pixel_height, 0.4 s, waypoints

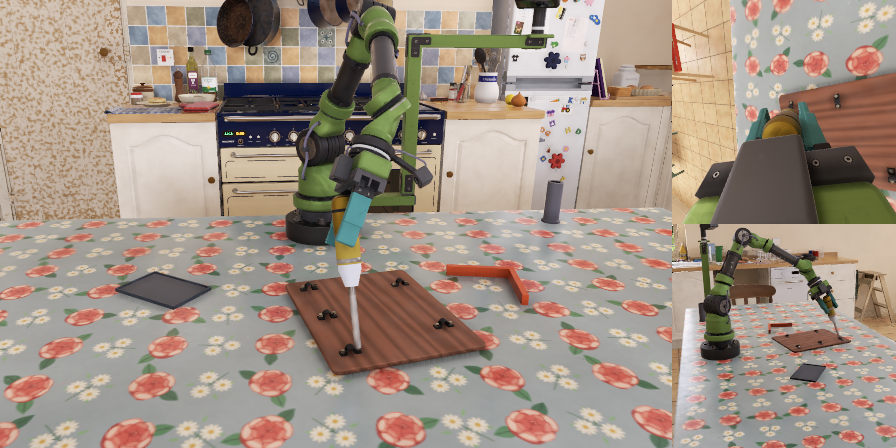R 10 265 755, -32 82 -48, -29 39 87, 41. Camera 433, 0 31 95, 100 -1 0

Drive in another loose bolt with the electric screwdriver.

R339235168494501498460
